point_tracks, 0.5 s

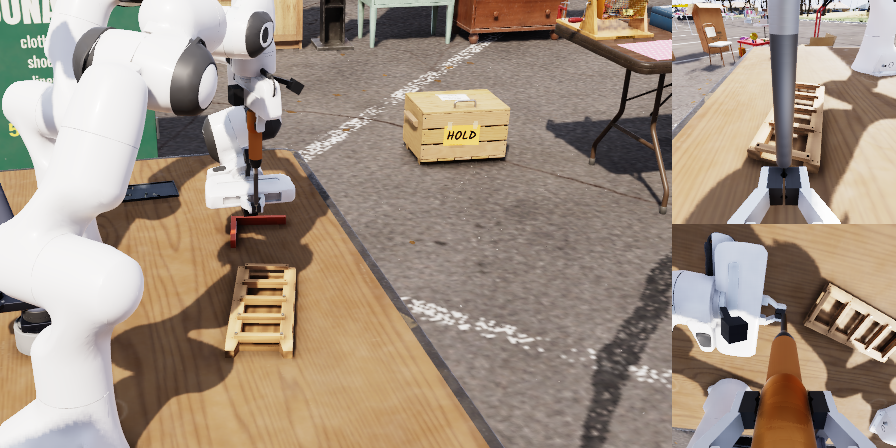R -169 -213 1861, -2 90 43, 46 39 -80, 34. L -177 -36 1957, 27 54 -80, -96 10 -26, 2. Camera 940, 2 -90 -43
0: (253.0, 64.8, 1.809)
1: (249.0, 117.1, 1.882)
2: (259.1, 125.0, 1.839)
10: (244.0, 178.9, 2.053)
11: (249.5, 206.9, 1.954)
12: (259.2, 205.9, 1.960)

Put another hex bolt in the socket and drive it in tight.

0: (253.1, 65.3, 1.809)
1: (252.1, 120.0, 1.869)
2: (256.1, 122.9, 1.853)
10: (244.0, 179.4, 2.053)
11: (246.3, 207.2, 1.952)
12: (262.3, 205.7, 1.962)
